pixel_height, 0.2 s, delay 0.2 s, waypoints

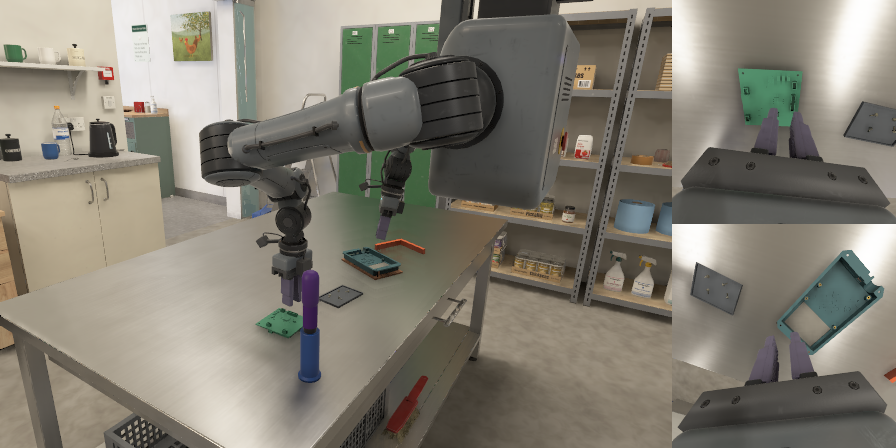R 151 419 1272, -19 98 -6, 6 8 99, 20. L -97 492 970, -3 100 2, 60 0 80, 20. Base. Camera 561, 1 29 96, 100 -3 0

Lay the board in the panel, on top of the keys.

R380233141501498500500 L292299055502484501497 B500500500
